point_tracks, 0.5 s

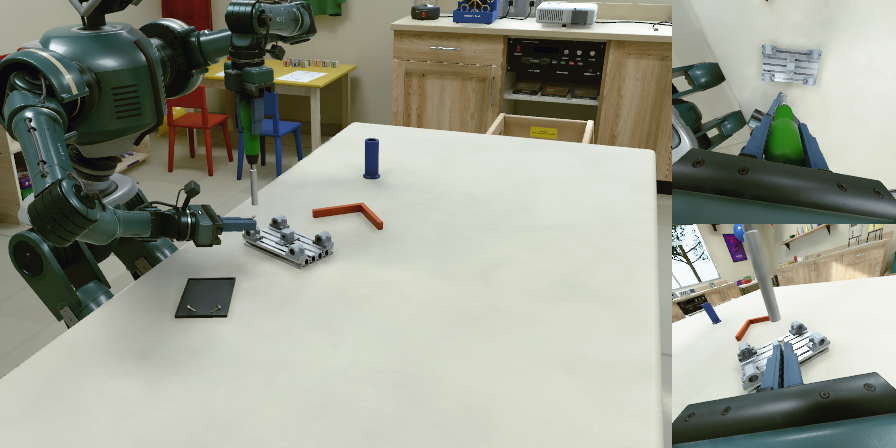R -181 0 1522, 91 0 42, 39 36 -85, 3. L -168 -195 1443, 0 92 40, 62 31 -72, 36. Base. Camera 682, -1 -92 -39
0: (191.7, 223.2, 1.472)
1: (247.0, 221.2, 1.532)
2: (250.1, 225.2, 1.512)
10: (247.1, 63.9, 1.396)
11: (257.8, 127.8, 1.423)
12: (242.5, 121.8, 1.464)
base: (0.000, 0.000, 0.000)

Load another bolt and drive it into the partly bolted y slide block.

0: (195.9, 219.8, 1.472)
1: (251.2, 217.6, 1.531)
2: (254.0, 221.1, 1.514)
10: (247.4, 63.9, 1.396)
11: (256.6, 127.2, 1.427)
12: (244.0, 122.3, 1.460)
